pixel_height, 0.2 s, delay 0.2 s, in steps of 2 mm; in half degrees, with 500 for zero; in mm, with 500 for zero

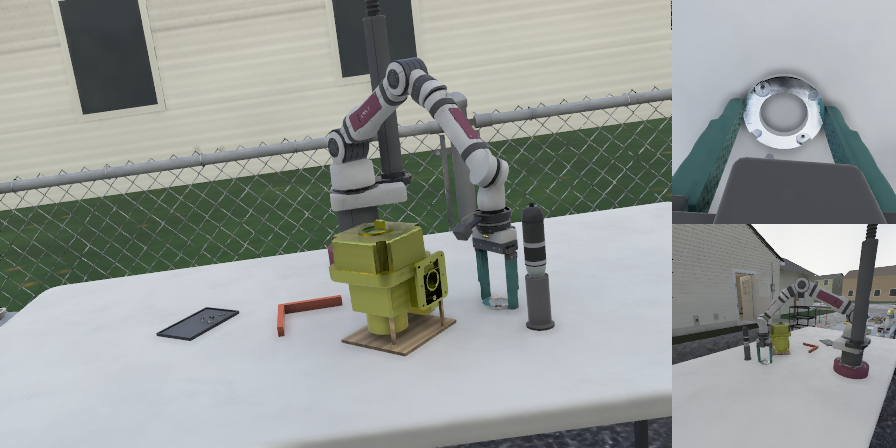R 245 485 1279, -1 100 1, 51 1 -86, 63. Camera 1258, -3 23 97, 99 14 0

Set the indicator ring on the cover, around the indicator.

R491275410501506500490
